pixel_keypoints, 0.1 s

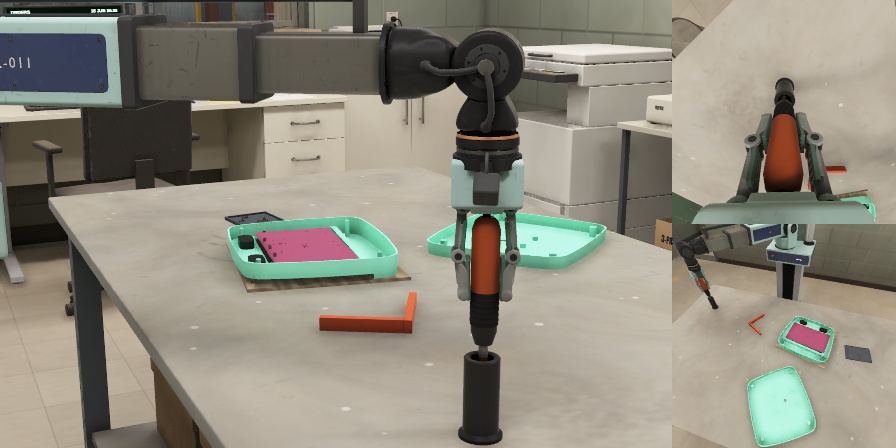R 156 63 1022, 2 97 23, -99 -1 12, 30. Base. Camera 473, -1 -97 -23

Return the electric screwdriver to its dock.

R649429501666597502628595501 B500500500
